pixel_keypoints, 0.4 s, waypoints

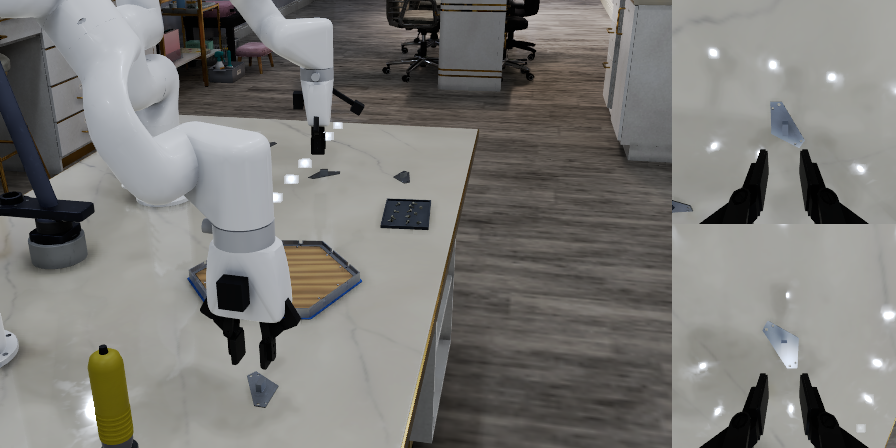R -109 158 1005, 2 92 39, 96 9 -26, 32. L -42 -193 1824, 1 92 39, -4 39 -92, 32. Camera 620, -2 -92 -39

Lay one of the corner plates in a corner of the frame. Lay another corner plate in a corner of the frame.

R416591531403706529439714530 L488328506489407507490396507
